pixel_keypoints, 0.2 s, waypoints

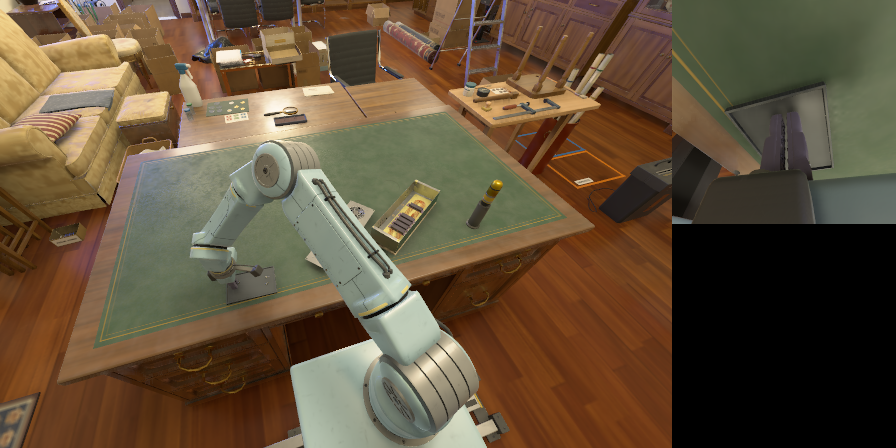R -309 182 821, 1 65 76, -17 -75 64, 4. Base. Camera 1523, 0 -65 -76

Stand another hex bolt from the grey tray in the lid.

R386554497399593493400579501 B500501500
